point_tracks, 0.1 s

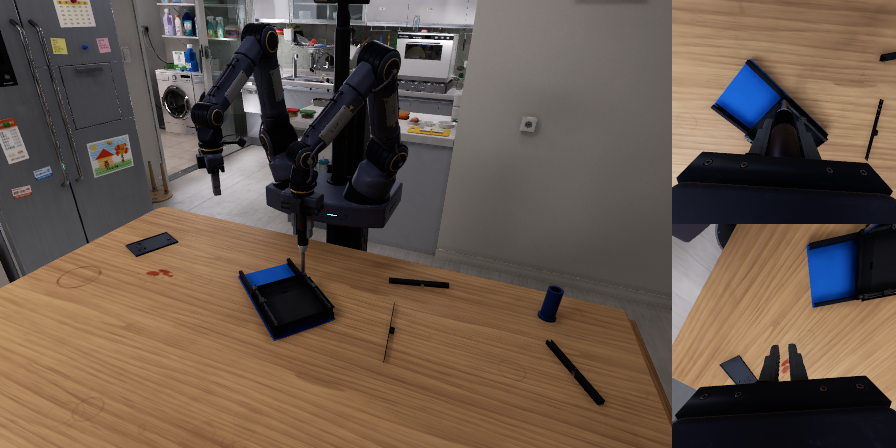R -364 -103 1194, -2 89 46, 40 43 -81, 13. L -95 22 1120, -3 89 46, 93 20 -32, 32. Base. Camera 723, 3 -89 -46
0: (211.0, 150.8, 1.139)
1: (214.9, 187.3, 1.207)
2: (216.5, 191.1, 1.180)
10: (301.4, 192.1, 1.065)
11: (310.0, 232.7, 1.112)
12: (293.7, 229.0, 1.129)
base: (0.000, 0.000, 0.000)

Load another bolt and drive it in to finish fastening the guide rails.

10: (301.4, 192.9, 1.067)
11: (305.3, 232.2, 1.119)
12: (299.0, 230.8, 1.125)
